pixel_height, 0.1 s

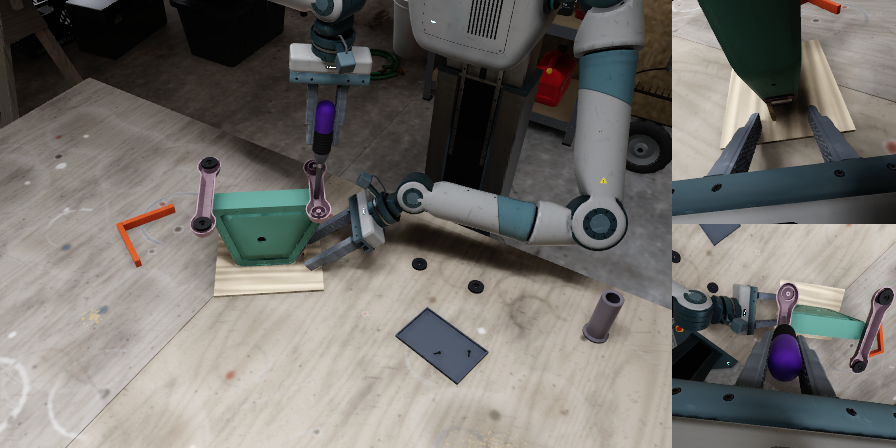R -22 648 886, -9 100 0, -99 -9 -8, 33. L -49 954 894, -81 59 -5, -7 0 100, 66. Base. Camera 976, 0 70 72, 100 0 0

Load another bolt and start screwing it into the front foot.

R318140322502500493491 L313259000501499492500 B500500500
